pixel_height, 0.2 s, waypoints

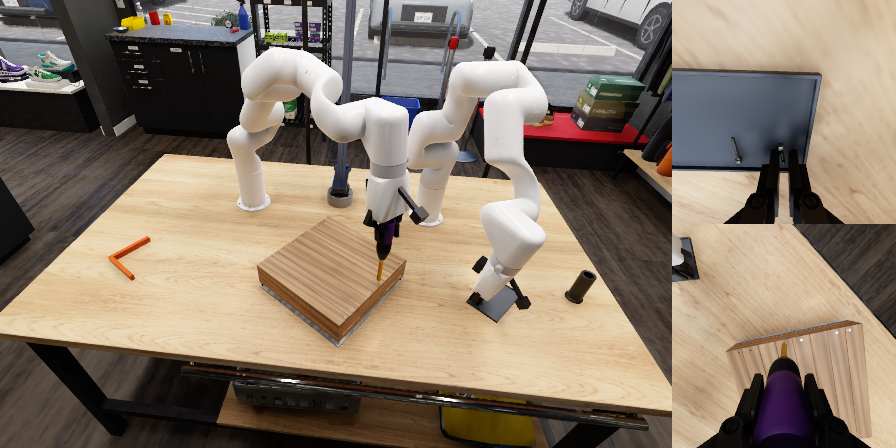R 133 527 636, 9 99 -11, -80 0 -61, 36. L 425 777 654, -12 98 13, -72 0 -70, 8. Camera 807, 2 63 78, 100 -3 0

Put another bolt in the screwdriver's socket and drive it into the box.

R386229282500500500464 L478295030500500500501
